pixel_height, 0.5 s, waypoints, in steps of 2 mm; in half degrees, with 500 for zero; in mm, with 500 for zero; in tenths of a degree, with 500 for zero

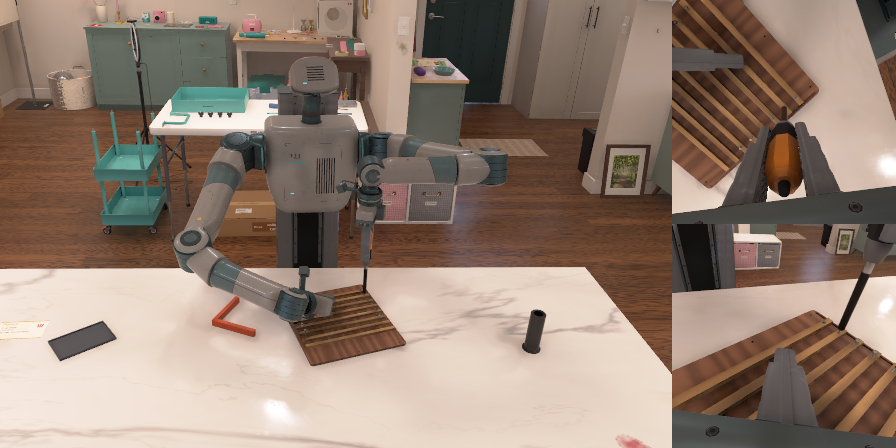R 4 985 1461, 37 46 81, 91 0 -41, 0. L 111 858 1505, 0 100 0, 24 0 97, 27. Base. Camera 1775, 1 45 89, 100 -3 0

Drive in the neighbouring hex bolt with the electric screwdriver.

R328298393499500501500 L365255456500500500490 B500500500
